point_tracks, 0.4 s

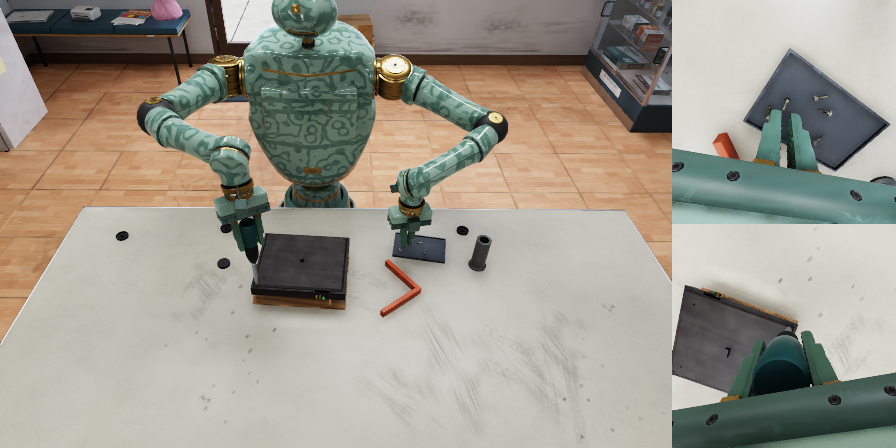R -196 41 1101, 11 87 49, -89 31 -34, 37. L 200 48 1360, 0 73 68, 98 -12 13, 8. Base. Camera 991, 0 -74 -68
0: (238.7, 194.2, 1.043)
1: (261.5, 237.0, 1.111)
2: (237.9, 245.0, 1.091)
10: (409.7, 208.2, 1.279)
11: (410.0, 239.4, 1.362)
12: (400.5, 240.7, 1.358)
base: (0.000, 0.000, 0.000)

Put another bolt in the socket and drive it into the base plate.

0: (238.9, 196.8, 1.046)
1: (254.2, 241.5, 1.109)
2: (246.0, 244.4, 1.102)
10: (409.6, 208.8, 1.280)
11: (410.2, 240.0, 1.363)
12: (400.3, 241.1, 1.360)
